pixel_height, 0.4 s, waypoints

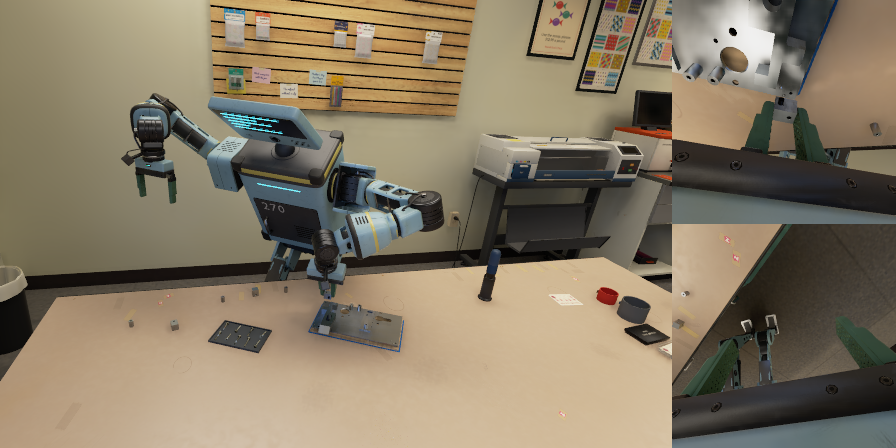R -548 440 1206, 0 100 0, -94 0 35, 110. L 24 670 1063, 9 94 33, -97 1 24, 24. Base. Camera 731, 3 38 92, 100 -7 0

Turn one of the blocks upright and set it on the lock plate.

R157195291 L327294050500500500492 B500500500
